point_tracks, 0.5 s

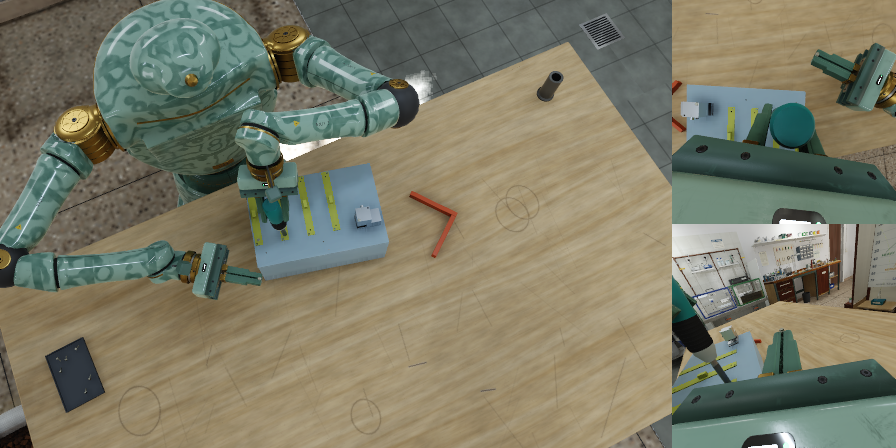R -169 116 1182, 98 17 -2, -17 94 -31, 2. L -125 -18 1151, 5 69 72, -100 5 2, 33. Base. Camera 1384, 0 -32 -95
0: (199.3, 268.1, 1.185)
1: (256.0, 273.1, 1.185)
2: (253.8, 283.0, 1.178)
10: (265.8, 169.6, 1.065)
11: (261.2, 214.7, 1.151)
12: (287.0, 213.3, 1.150)
base: (0.000, 0.000, 0.000)

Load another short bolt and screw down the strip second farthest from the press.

0: (199.1, 268.2, 1.185)
1: (255.7, 273.6, 1.185)
2: (253.7, 282.7, 1.179)
10: (265.9, 170.0, 1.066)
11: (268.7, 214.7, 1.152)
12: (278.9, 214.2, 1.152)
